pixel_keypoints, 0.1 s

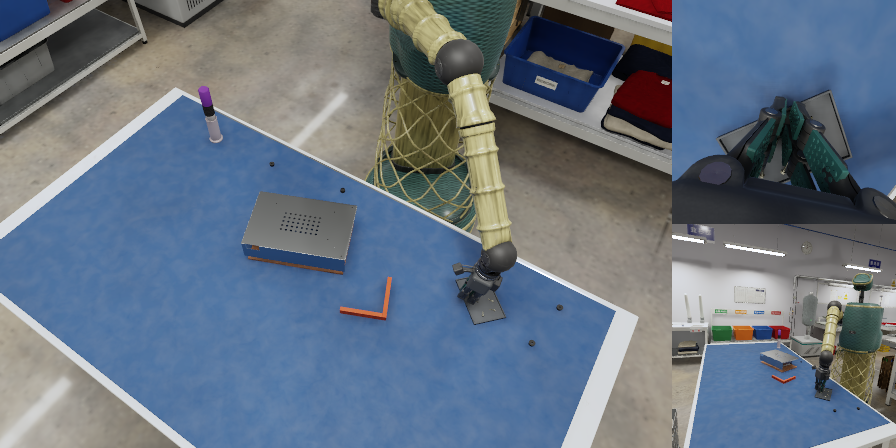R 379 201 1519, -12 54 84, 45 -72 53, 8. Base. Camera 2132, -1 -59 -81

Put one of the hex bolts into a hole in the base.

R645576500629611499632597502 B500500500
